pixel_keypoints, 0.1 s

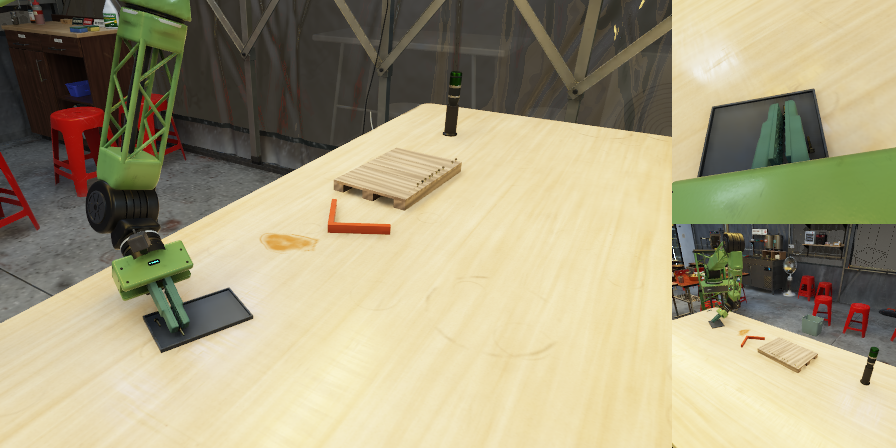R -233 162 773, 51 79 -33, -79 28 -55, 6. Base. Camera 506, 0 -89 -45

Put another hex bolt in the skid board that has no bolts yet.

R316556498352649496340656500 B500500500
